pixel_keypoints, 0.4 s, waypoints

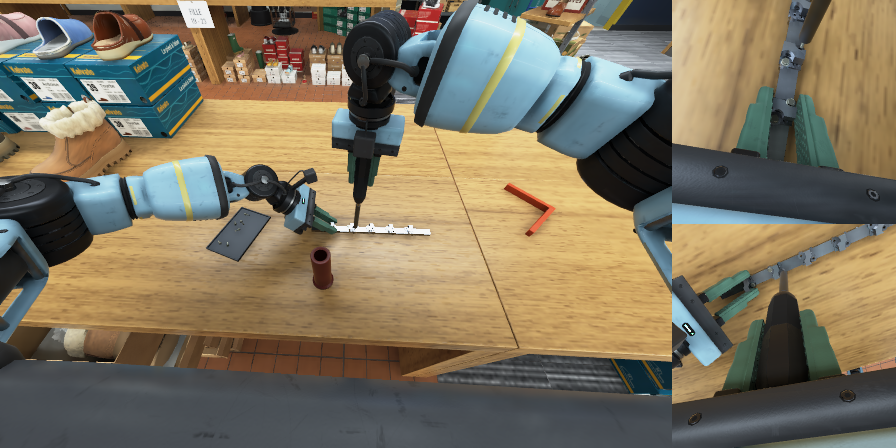R 51 -92 455, -1 61 79, 98 18 -13, 27. L -12 3 595, 74 43 52, -3 79 -61, 19. Base. Camera 1257, 0 -60 -80

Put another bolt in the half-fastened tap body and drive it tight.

R531342500518428496528430504 L456468500494505509495496490 B500500500
